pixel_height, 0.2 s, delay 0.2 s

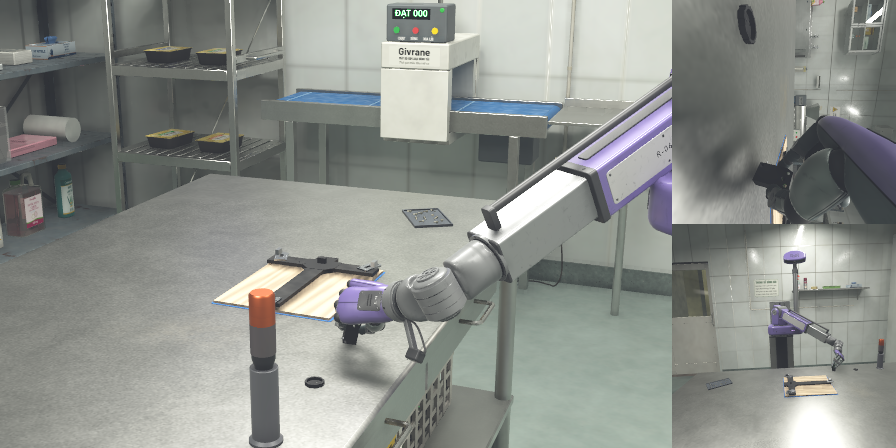R 25 617 1471, -7 63 77, -98 -19 6, 3, tips 15 31 122, 16 65 123, 7 33 75, -8 30 67, -17 30 60. Base. Camera 652, 0 28 96, 100 1 0

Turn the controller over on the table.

R352330031504501500497t500505498i501495499m500500500r500500498l501500501
